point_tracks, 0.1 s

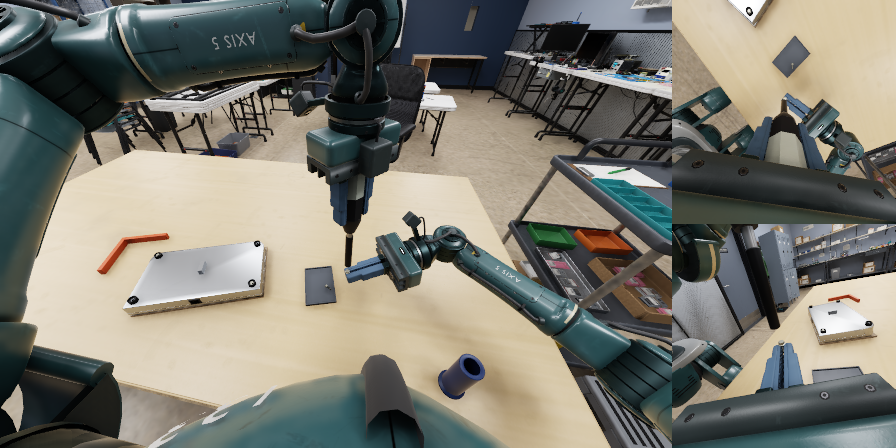R 31 100 445, -95 28 -9, -26 -63 73, 3. L 23 -20 335, 0 76 65, 79 -40 47, 33. Base. Head 10 41. Camera 522, 0 -76 -66
0: (406.6, 255.5, 0.456)
1: (352.5, 278.1, 0.436)
2: (348.9, 268.8, 0.453)
10: (355.0, 126.0, 0.257)
11: (363.0, 203.1, 0.348)
12: (336.2, 216.3, 0.323)
base: (0.000, 0.000, 0.000)
head: (0.174, 0.715)

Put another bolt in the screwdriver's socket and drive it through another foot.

0: (406.6, 255.5, 0.456)
1: (352.7, 278.5, 0.436)
2: (348.8, 268.5, 0.454)
10: (355.4, 128.3, 0.260)
11: (355.3, 207.9, 0.343)
12: (345.3, 212.8, 0.334)
head: (0.171, 0.715)
